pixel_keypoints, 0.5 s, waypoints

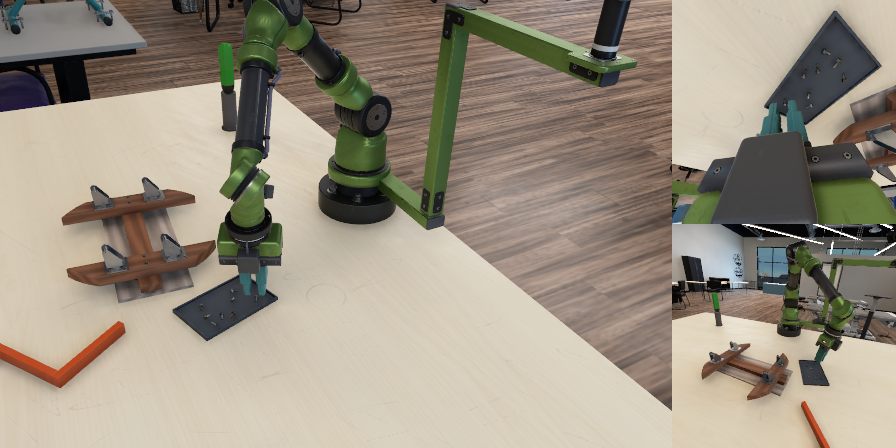R -134 100 1007, -3 72 70, -100 -2 -2, 13. Camera 674, 3 -84 -54

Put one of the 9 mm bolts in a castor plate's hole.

R415521536429595534409594533
